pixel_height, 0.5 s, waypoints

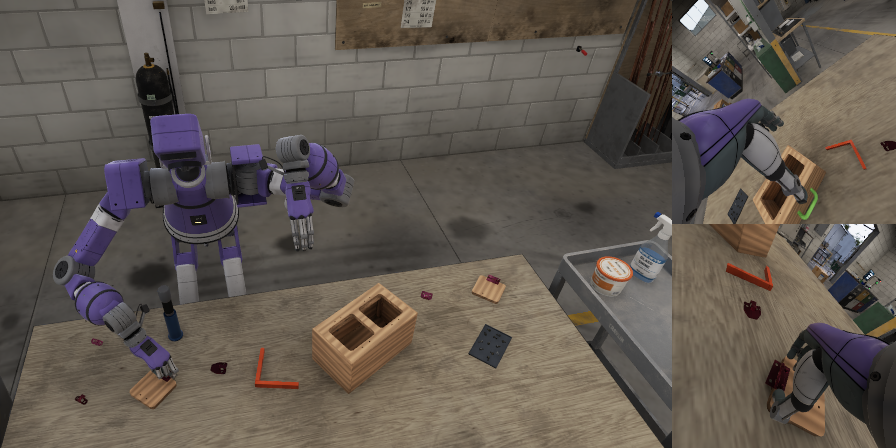R -479 1358 900, 2 100 -1, 85 -3 -52, 35, tips 15 12 111, 15 81 112, 6 43 74, -10 40 66. L -78 906 1039, 1 100 0, -22 0 97, 96, tips 15 12 123, 21 -106 124, 4 -106 125, -13 -107 122. Base. Camera 1386, 2 64 77, 100 -3 0

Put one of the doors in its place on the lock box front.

R167373006500498500499t500500500i500500500m500500500r500500500 B500500500
